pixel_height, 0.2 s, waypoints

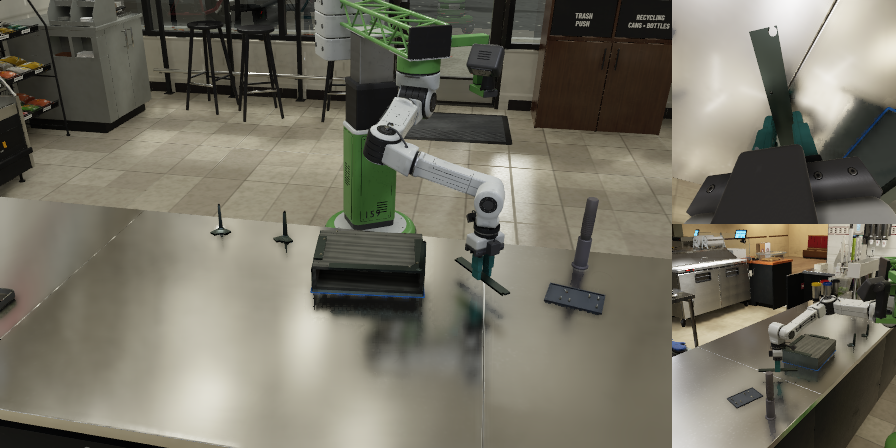R 401 915 1499, 1 100 0, -90 0 -44, 25. Base. Camera 965, 0 45 89, 100 1 0

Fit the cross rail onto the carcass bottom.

R474256094500516500475 B500500500
